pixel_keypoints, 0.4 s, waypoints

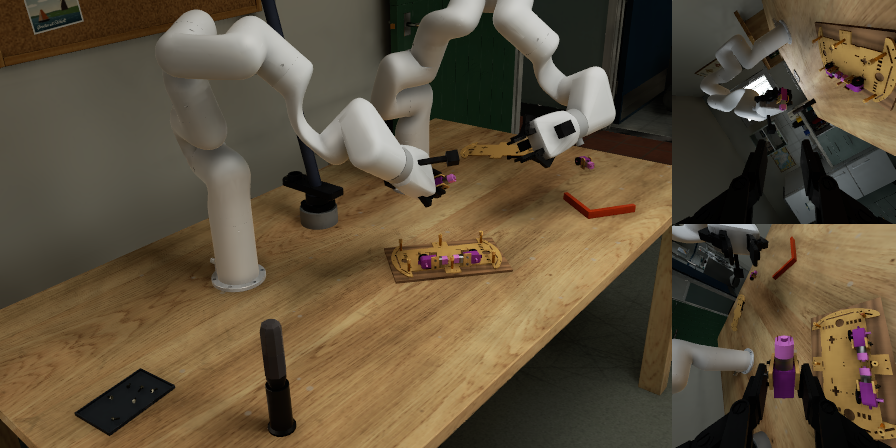R 214 -91 1563, 59 19 78, 15 93 -33, 35. L 436 -178 1663, -85 38 -38, 40 92 2, 36. Camera 815, -6 -90 -44

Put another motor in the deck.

R571408535588454525590464529 L739327544715388565702363560
